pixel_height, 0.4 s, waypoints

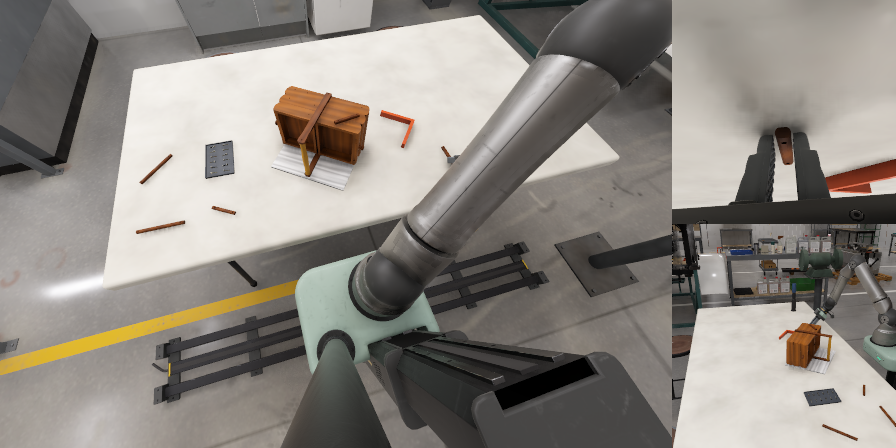R 406 615 515, -21 74 64, -95 0 -31, 14. Base. Camera 631, 0 91 40, 100 0 0

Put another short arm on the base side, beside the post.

R453158016499500500494 B500500500
